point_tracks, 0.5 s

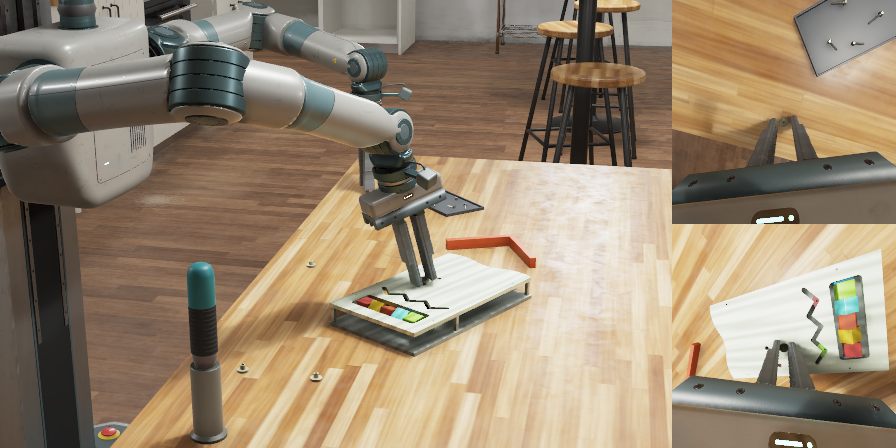R 141 83 1828, 26 87 41, -87 39 -29, 16. L 68 -91 2452, 1 95 32, 20 31 -93, 26. Base. Camera 720, -1 -95 -32
0: (404.6, 209.0, 1.778)
1: (430.9, 269.2, 1.833)
2: (412.2, 278.2, 1.822)
10: (365.8, 128.0, 2.414)
11: (368.5, 184.3, 2.431)
12: (363.7, 178.5, 2.473)
base: (0.000, 0.000, 0.000)

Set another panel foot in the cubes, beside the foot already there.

0: (405.5, 209.5, 1.781)
1: (424.8, 273.2, 1.832)
2: (414.3, 277.7, 1.825)
10: (365.9, 129.7, 2.415)
11: (368.7, 186.0, 2.432)
12: (363.9, 180.2, 2.474)
